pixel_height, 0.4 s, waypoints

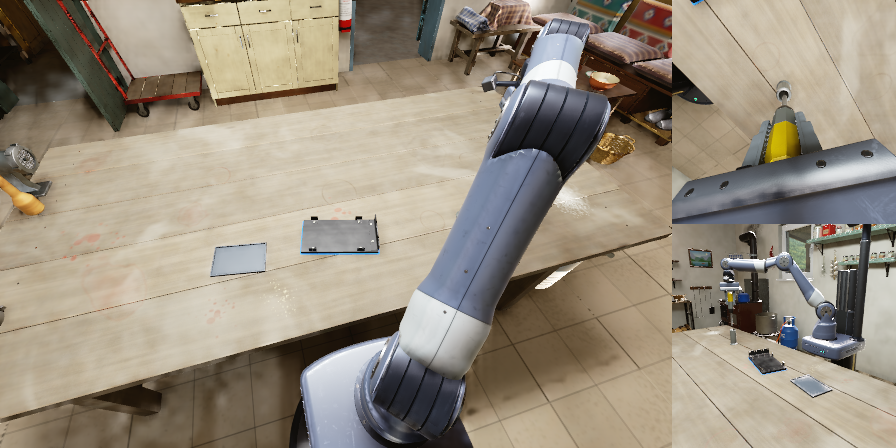R 403 422 581, -2 100 1, 7 -1 100, 31. Base. Camera 690, 0 78 62, 100 0 0

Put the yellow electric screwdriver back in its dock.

R489164207501500499469 B500500500
